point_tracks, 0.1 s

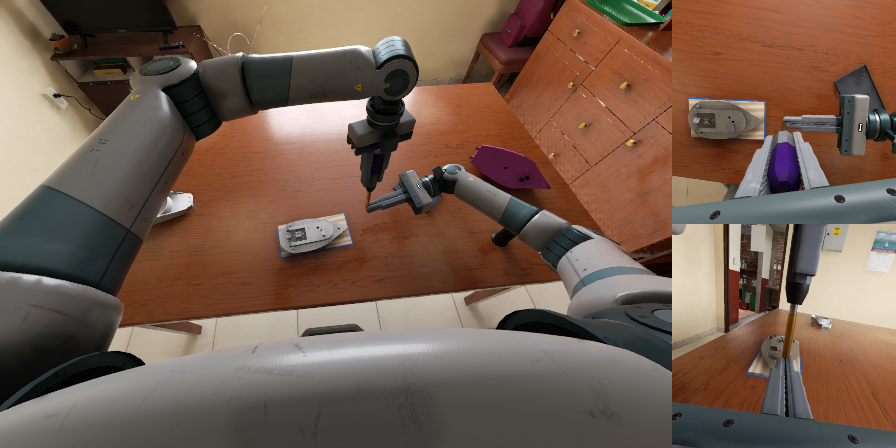R 102 -50 725, -94 33 3, -27 -83 49, 1. L 90 -116 607, 0 50 86, 92 -34 20, 29. Base. Camera 677, 0 -50 -86
0: (406.6, 193.4, 0.721)
1: (369.9, 209.3, 0.720)
2: (367.5, 203.8, 0.730)
10: (378.1, 138.9, 0.504)
11: (379.3, 174.2, 0.612)
12: (362.1, 180.2, 0.603)
base: (0.000, 0.000, 0.000)

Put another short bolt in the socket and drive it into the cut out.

0: (406.7, 193.4, 0.721)
1: (369.9, 209.2, 0.720)
2: (367.6, 203.9, 0.730)
10: (378.1, 138.6, 0.503)
11: (376.3, 173.3, 0.613)
12: (365.0, 180.7, 0.600)
